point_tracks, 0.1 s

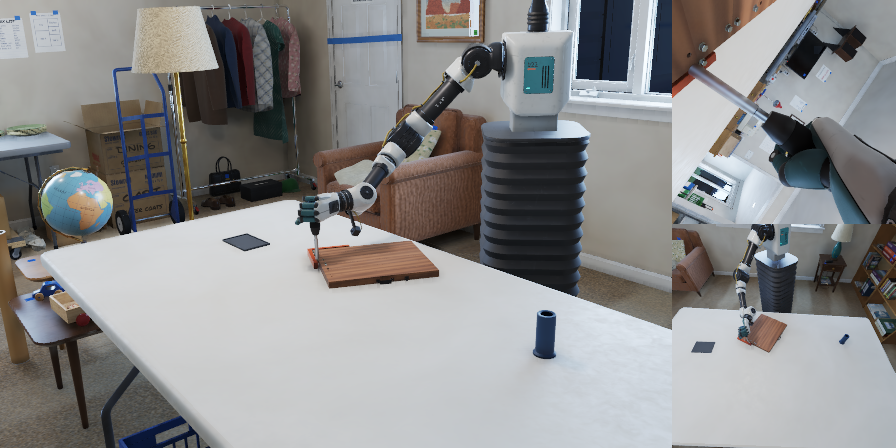R -126 -28 1945, -99 5 16, -14 29 -95, 0, tips 35 65 102, 20 38 68, 6 37 67, -9 34 62, -23 34 57. Base. Camera 692, -4 -96 -29
0: (332.4, 211.4, 1.926)
1: (292.4, 212.5, 1.954)
2: (291.0, 214.4, 1.935)
3: (0.035, 0.065, 0.102)
4: (0.020, 0.038, 0.068)
5: (0.006, 0.037, 0.067)
6: (-0.009, 0.034, 0.062)
7: (-0.023, 0.034, 0.057)
base: (0.000, 0.000, 0.000)

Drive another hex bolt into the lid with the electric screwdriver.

0: (333.3, 211.4, 1.927)
1: (293.3, 212.0, 1.955)
2: (291.9, 213.9, 1.936)
3: (0.034, 0.069, 0.099)
4: (0.021, 0.047, 0.058)
5: (0.006, 0.045, 0.057)
6: (-0.009, 0.043, 0.052)
7: (-0.023, 0.042, 0.051)
